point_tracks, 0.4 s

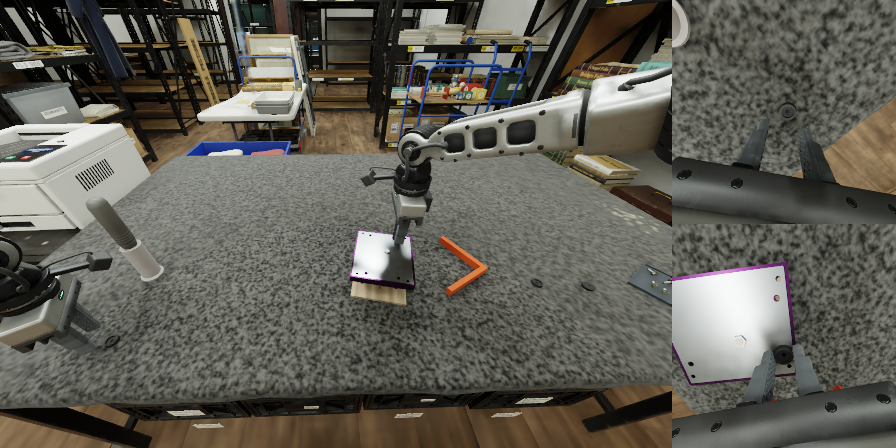R 146 24 531, -1 77 64, 8 -63 77, 22. L -443 199 408, 0 77 63, 53 54 -65, 36. Base. Camera 454, 0 -77 -64
0: (408.5, 188.6, 0.455)
1: (398.8, 239.6, 0.515)
2: (396.5, 227.4, 0.547)
10: (30.8, 296.2, 0.332)
11: (84.3, 348.5, 0.390)
12: (89.7, 321.8, 0.426)
base: (0.000, 0.000, 0.000)

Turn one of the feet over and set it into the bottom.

0: (407.8, 189.2, 0.455)
1: (399.1, 242.4, 0.510)
2: (395.9, 225.8, 0.554)
10: (31.0, 296.2, 0.332)
11: (84.4, 348.5, 0.390)
12: (89.7, 321.8, 0.426)
